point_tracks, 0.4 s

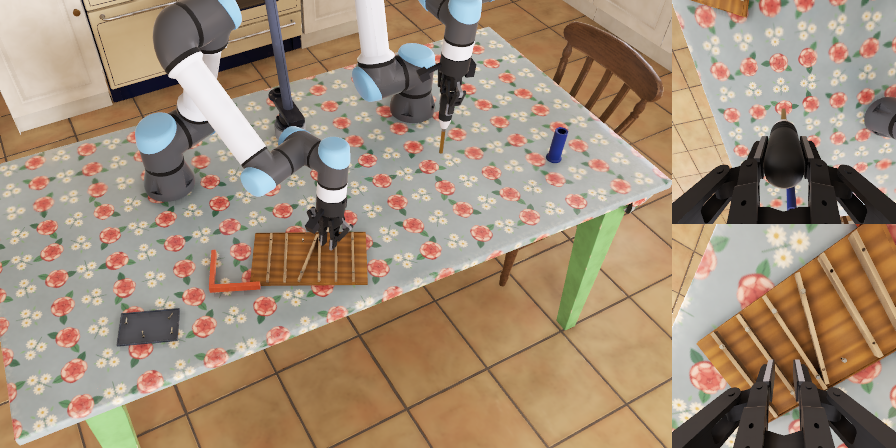R -20 40 1754, -6 77 64, -83 -39 39, 21. L 293 -320 1750, -3 69 73, -26 -71 66, 35. Camera 2151, -1 -68 -73
0: (329.9, 202.3, 1.677)
1: (333.8, 241.2, 1.746)
2: (320.9, 235.0, 1.762)
10: (453.7, 62.1, 1.663)
11: (442.4, 95.3, 1.768)
12: (450.2, 107.6, 1.732)

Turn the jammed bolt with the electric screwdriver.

0: (333.2, 200.0, 1.679)
1: (325.5, 240.7, 1.739)
2: (318.4, 229.0, 1.767)
10: (453.7, 61.7, 1.662)
11: (443.1, 96.0, 1.764)
12: (449.6, 106.2, 1.734)
